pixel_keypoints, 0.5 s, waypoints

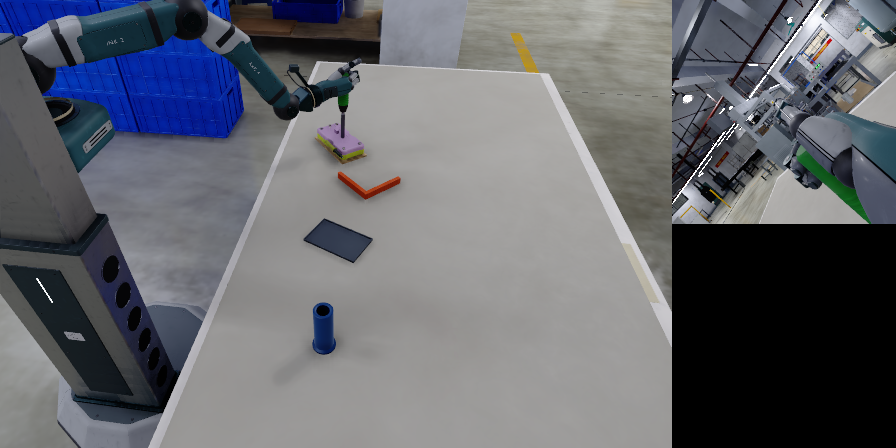R 40 -459 1356, 36 -68 63, 93 20 -32, 0, tips 67 94 79, 22 45 78, 5 44 77. Base. Camera 1551, 0 -75 -66

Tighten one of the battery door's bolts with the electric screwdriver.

R498305505509274504515275504t496501500i500500494m500501494 B500500500
